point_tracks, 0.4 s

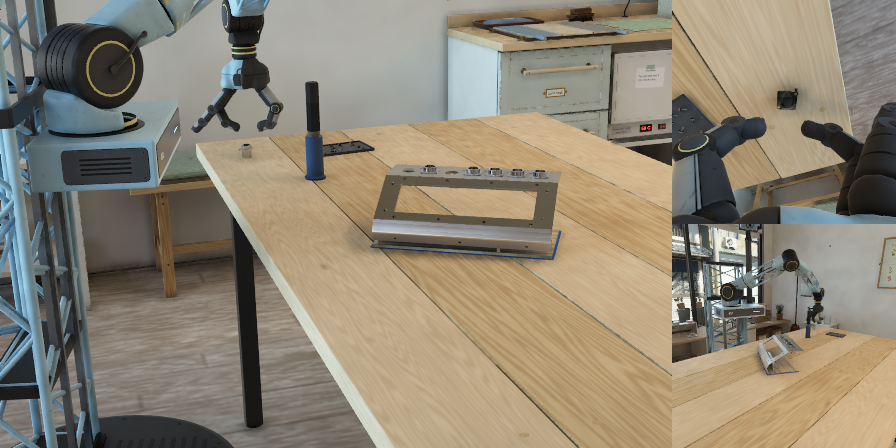R -214 -231 2427, 3 95 30, -99 -2 17, 42, tips 0 -34 158, 30 123 159, 0 32 160, -30 125 157. Camera 579, -3 -95 -31
0: (244.8, 79.8, 2.390)
1: (260.1, 128.7, 2.421)
2: (235.4, 128.5, 2.432)
3: (0.000, -0.034, 0.158)
4: (0.030, 0.123, 0.159)
5: (0.000, 0.032, 0.160)
6: (-0.030, 0.125, 0.157)

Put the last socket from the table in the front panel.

0: (244.2, 81.7, 2.389)
1: (259.5, 130.6, 2.420)
2: (234.8, 130.4, 2.430)
3: (0.000, -0.035, 0.157)
4: (0.030, 0.126, 0.157)
6: (-0.030, 0.124, 0.158)
